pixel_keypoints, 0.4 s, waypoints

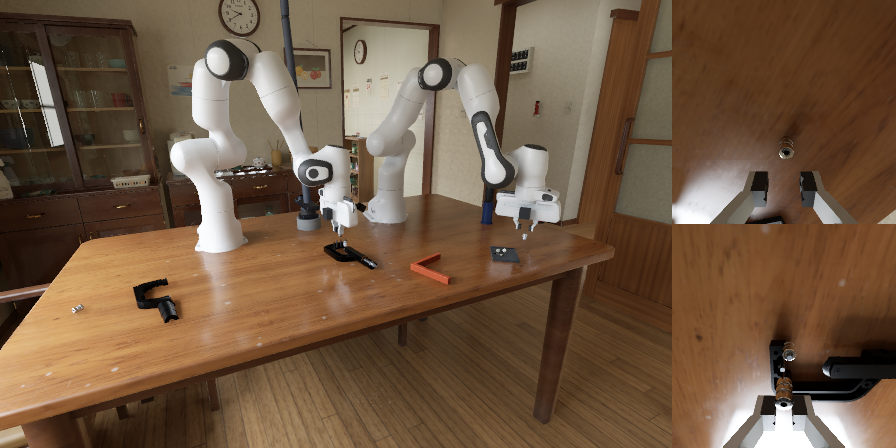R 9 19 1221, 2 95 30, 48 25 -84, 13. L 675 9 1259, 7 93 35, 80 16 -58, 26. Camera 1218, -3 -95 -30

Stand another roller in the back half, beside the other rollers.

R501458502500507498504510507 L691454500
